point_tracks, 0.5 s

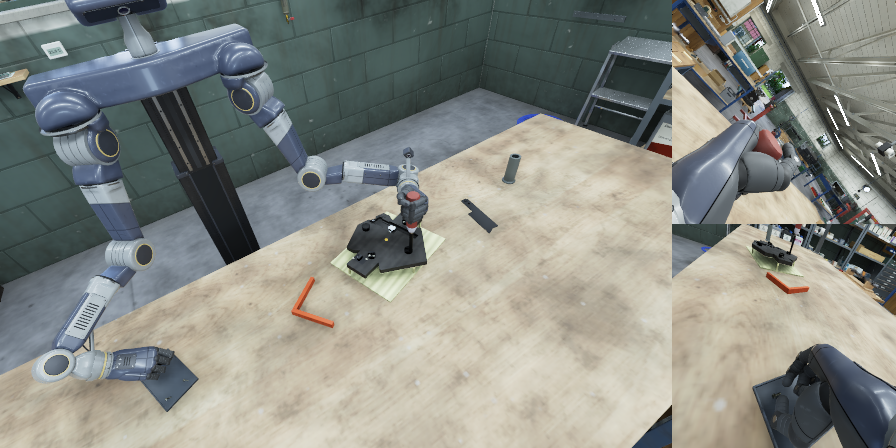R -473 372 879, 13 48 87, 98 -20 -4, 4, tips 17 33 106, 18 61 108, 6 43 74, -10 40 66, -21 39 59. L 160 -32 831, -70 44 -57, -71 -33 62, 0, tips 36 -63 103, 20 -35 71, 5 -34 70, -9 -31 65, -22 -30 62. Base. Camera 829, -12 -72 -68
0: (131.3, 353.6, 0.775)
1: (157.0, 360.2, 0.880)
2: (165.5, 358.6, 0.879)
3: (0.017, 0.033, 0.106)
4: (0.018, 0.061, 0.108)
5: (0.006, 0.043, 0.074)
6: (-0.010, 0.040, 0.066)
7: (-0.021, 0.039, 0.059)
10: (422.6, 192.5, 0.899)
11: (394.1, 209.3, 0.838)
12: (400.5, 211.7, 0.825)
13: (0.036, -0.063, 0.103)
14: (0.020, -0.035, 0.071)
15: (0.005, -0.034, 0.070)
16: (-0.009, -0.031, 0.065)
17: (-0.022, -0.030, 0.062)
base: (0.000, 0.000, 0.000)

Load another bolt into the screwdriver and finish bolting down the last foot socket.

0: (136.3, 354.3, 0.787)
1: (160.5, 361.0, 0.891)
2: (168.9, 359.4, 0.890)
10: (422.2, 194.4, 0.903)
11: (393.8, 210.5, 0.840)
12: (400.4, 213.0, 0.828)
13: (0.034, -0.065, 0.101)
14: (0.021, -0.044, 0.056)
15: (0.005, -0.046, 0.059)
16: (-0.011, -0.044, 0.054)
17: (-0.021, -0.039, 0.047)
